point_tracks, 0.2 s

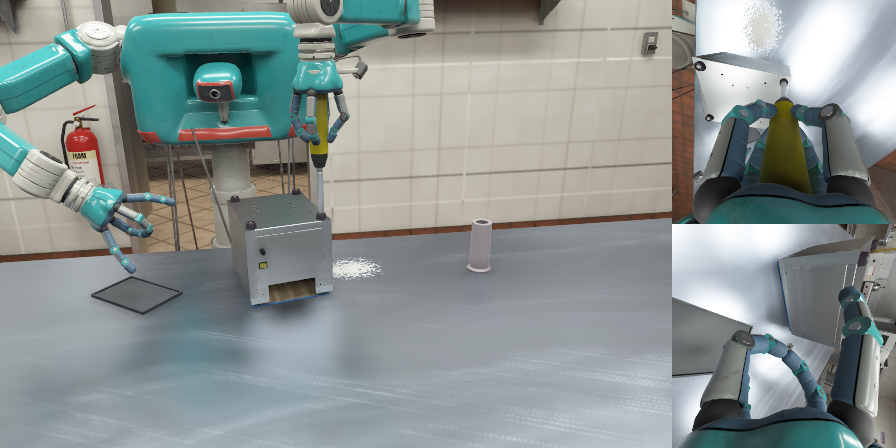R -349 19 1020, 81 50 31, 49 -28 -83, 0, tips 0 -5 111, 75 0 122, 0 6 111, -76 0 122. L -29 -152 938, 2 94 33, 97 6 -24, 25, tips 0 19 122, 19 0 123, 0 -20 122, -19 0 123. Base. Camera 1229, -2 -94 -33
0: (89.8, 200.4, 0.984)
1: (149.1, 234.5, 1.029)
2: (151.2, 231.6, 1.012)
3: (0.000, -0.005, 0.111)
4: (0.075, 0.000, 0.122)
5: (0.000, 0.006, 0.111)
6: (-0.076, 0.000, 0.122)
10: (315.8, 63.2, 0.898)
11: (330.7, 135.6, 0.932)
12: (305.7, 135.0, 0.943)
13: (0.000, 0.019, 0.122)
14: (0.019, 0.000, 0.123)
15: (0.000, -0.020, 0.122)
16: (-0.019, 0.000, 0.123)
base: (0.000, 0.000, 0.000)

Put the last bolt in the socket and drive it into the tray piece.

0: (97.6, 207.0, 0.994)
1: (161.8, 230.0, 1.035)
2: (162.2, 228.3, 1.016)
3: (0.000, 0.003, 0.105)
5: (0.000, -0.006, 0.101)
6: (-0.075, 0.000, 0.121)
10: (316.2, 66.2, 0.899)
11: (326.9, 138.3, 0.935)
12: (310.1, 137.8, 0.942)
13: (-0.001, -0.008, 0.105)
14: (-0.017, 0.003, 0.097)
15: (-0.006, 0.016, 0.095)
16: (0.020, 0.002, 0.092)
